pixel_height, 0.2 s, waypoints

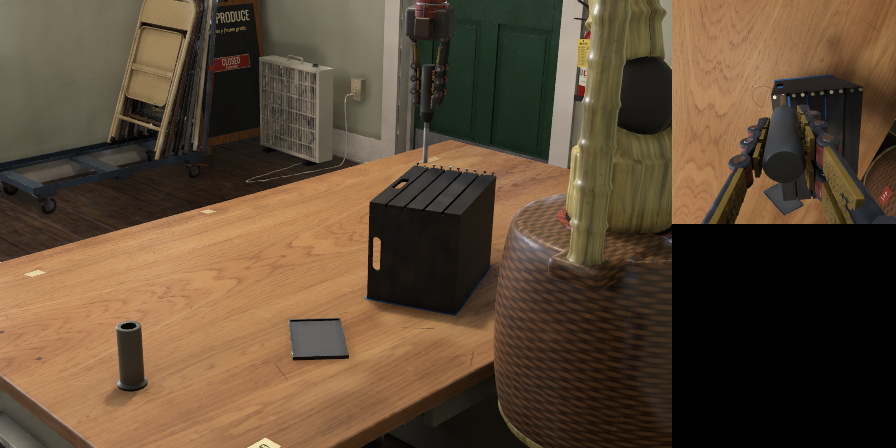R 192 425 1944, 1 100 -1, 90 -1 -43, 30. Base. Camera 778, 0 34 94, 100 -1 0

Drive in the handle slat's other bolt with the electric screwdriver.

R424092359500500500485 B500500500
